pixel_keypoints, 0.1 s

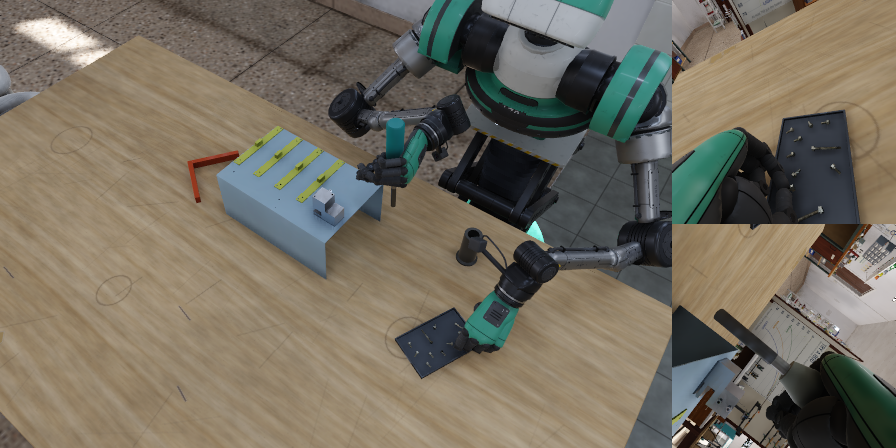R 52 -99 1071, -99 12 8, 6 86 -51, 0, tips 16 48 121, 24 48 125, 5 38 119, -9 39 74, -21 37 72. L 253 227 1090, -18 51 84, 55 -65 52, 0, tips 17 -39 106, 19 -52 108, 6 -44 67, -10 -41 60, -21 -40 54. Base. Camera 1013, -1 -62 -78

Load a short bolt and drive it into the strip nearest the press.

R586411499525417500525429500t514530481i491475485m499494495r500501492l501502488 L649633497628659499622674496t500498499i500503499m500500500r500500500l500500500 B500500500
